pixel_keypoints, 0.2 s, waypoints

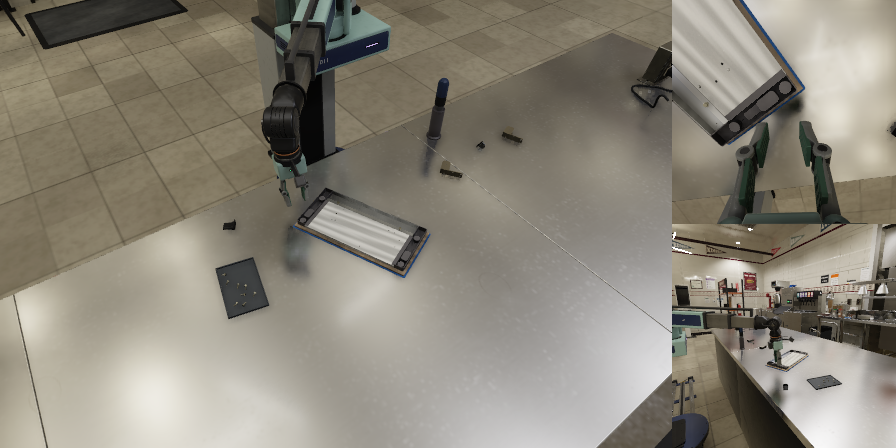R -105 -72 1173, 9 71 70, -92 33 -22, 36. Base. Camera 1647, -1 -67 -74

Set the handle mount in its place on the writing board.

R422412490443455496428473487
